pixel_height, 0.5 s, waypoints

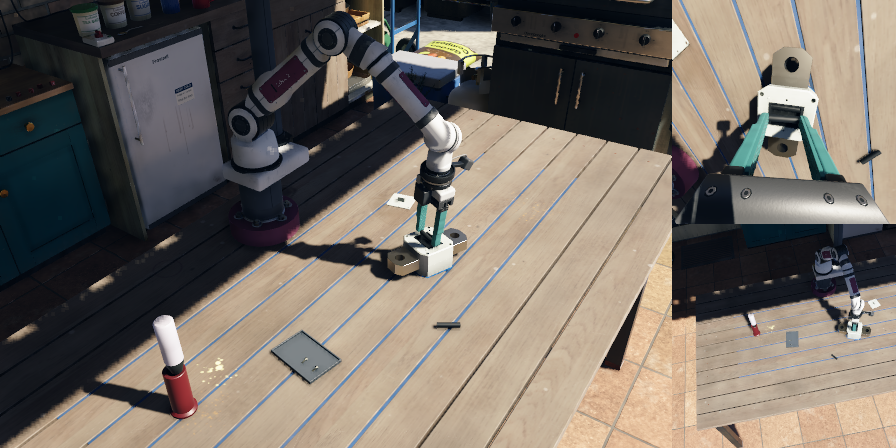R 165 780 1119, -6 99 11, 50 13 -86, 45. Camera 860, -2 56 83, 100 4 0

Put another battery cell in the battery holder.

R428233077501501500494
